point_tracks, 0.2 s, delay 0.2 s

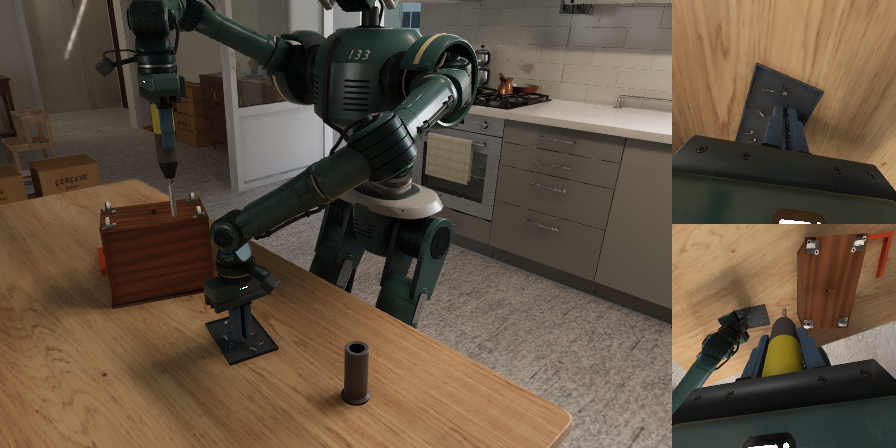R -321 -159 939, -1 93 38, -54 -32 78, 38. L -178 205 943, 0 93 37, -77 24 -59, 6. Base. Camera 577, 1 -93 -38
0: (155.9, 71.9, 0.893)
1: (168.3, 141.4, 0.916)
2: (159.9, 135.5, 0.961)
10: (235.8, 275.0, 0.898)
11: (234.2, 334.1, 0.935)
12: (246.6, 329.0, 0.951)
base: (0.000, 0.000, 0.000)

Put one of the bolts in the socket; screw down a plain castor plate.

0: (156.0, 71.0, 0.893)
1: (165.6, 138.6, 0.930)
2: (162.6, 136.5, 0.946)
10: (235.6, 275.9, 0.906)
11: (233.3, 335.0, 0.941)
12: (245.8, 329.2, 0.959)
